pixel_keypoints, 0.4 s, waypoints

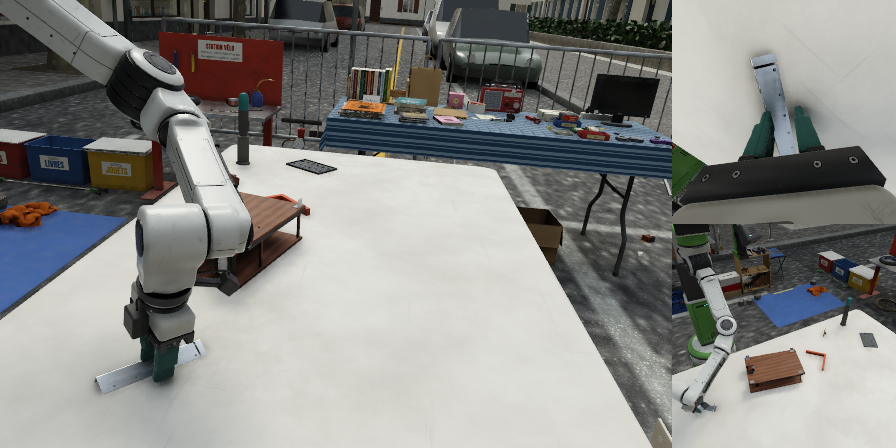R -254 196 789, -24 81 53, 61 55 -57, 31. Base. Camera 1266, 7 -93 -36

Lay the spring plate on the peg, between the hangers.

R307571558303667533320694523 B500500500
